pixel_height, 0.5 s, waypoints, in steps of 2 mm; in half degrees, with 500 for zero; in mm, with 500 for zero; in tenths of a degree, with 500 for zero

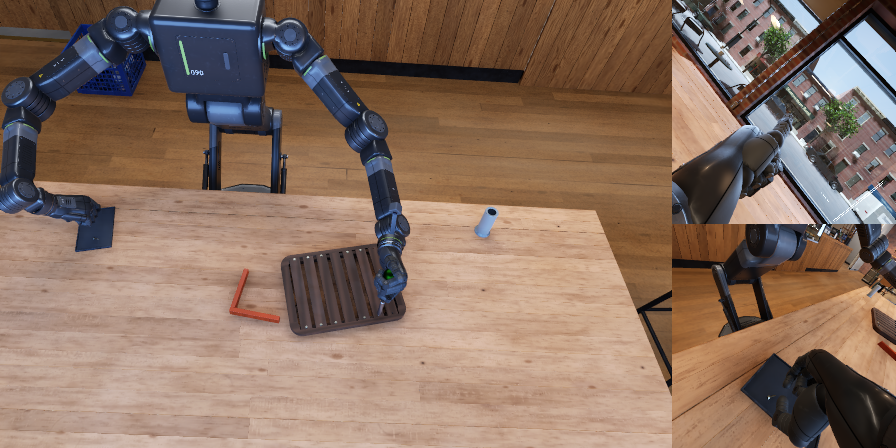R -665 1085 820, -16 97 16, 91 8 41, 3, tips 18 33 106, 18 60 108, 6 43 74, -10 40 66, -21 39 59. L 125 901 506, -73 -7 -68, -68 12 72, 0, tips 65 -95 79, 22 -33 65, 5 -30 63, -11 -27 57, -27 -39 72. Base. Camera 1881, 4 79 61, 100 -6 0

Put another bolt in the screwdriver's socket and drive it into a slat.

R083217398500500500501t500500500i500499500m500500500r500500499l500500500 L367293481500500500500t499499500i500497496m500496494r500497497l500500498 B500500500
